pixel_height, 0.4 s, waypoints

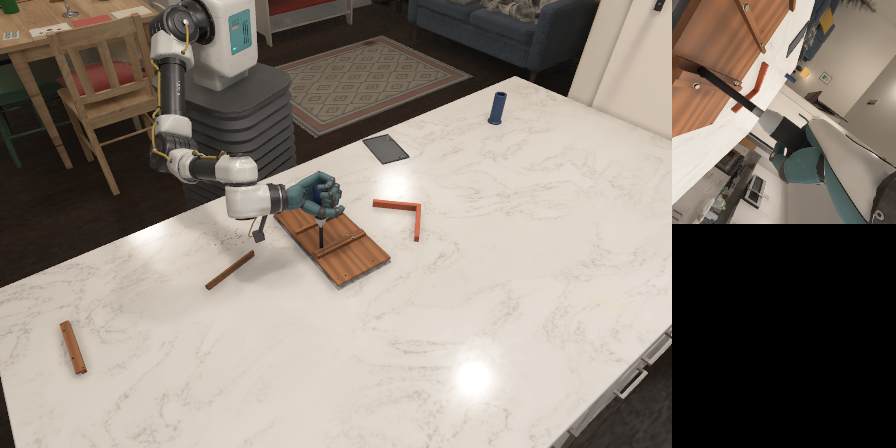R 17 656 784, 94 11 -33, 32 8 94, 0, tips 35 61 104, 20 35 71, 5 34 70, -9 31 66, -23 36 55. Base. Camera 832, -1 67 74, 100 1 0

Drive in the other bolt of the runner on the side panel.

R346207173499500499500t499502499i500510488m499510488r499509485l508511497
